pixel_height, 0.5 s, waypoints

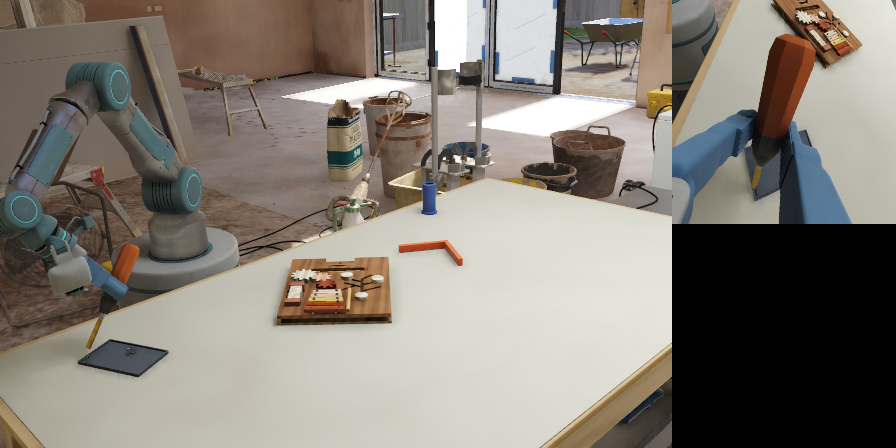R -462 587 1311, 57 77 29, 57 -11 -82, 33. Base. Camera 713, -2 34 94, 100 5 0

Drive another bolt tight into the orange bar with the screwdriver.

R133298084475466541486
